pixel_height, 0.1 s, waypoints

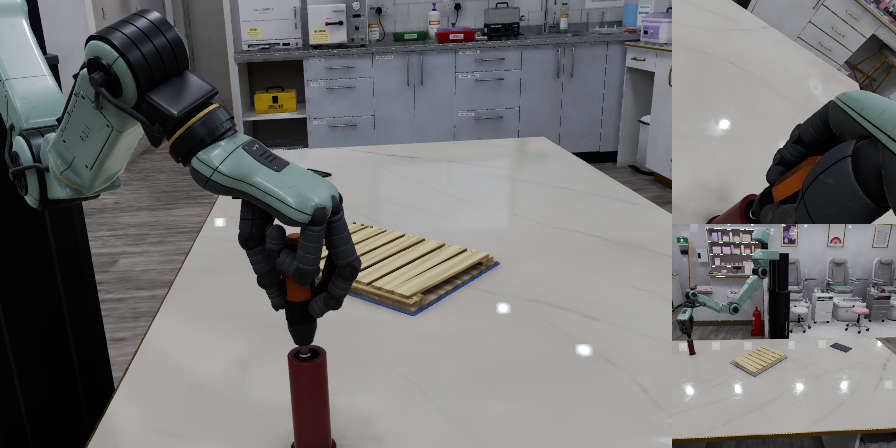R -48 267 592, 2 100 0, 97 -2 -24, 19, tips 20 37 148, 30 72 149, 8 77 149, -14 51 67. Base. Camera 445, -2 32 95, 100 5 0

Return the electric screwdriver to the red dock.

R299292180500499501485t503537484i498485495m499478489 B501500500
